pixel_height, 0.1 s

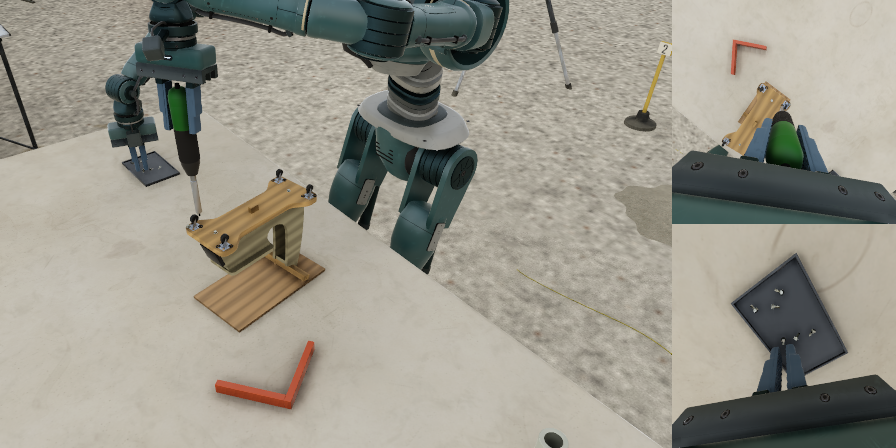R -503 770 1293, 1 100 1, 94 -1 33, 8. L -241 414 824, -4 99 -13, -95 0 31, 34. Base. Camera 800, 0 60 80, 100 0 0

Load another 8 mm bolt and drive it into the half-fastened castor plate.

R141165028500500501501 L181121387500500500466 B500500500
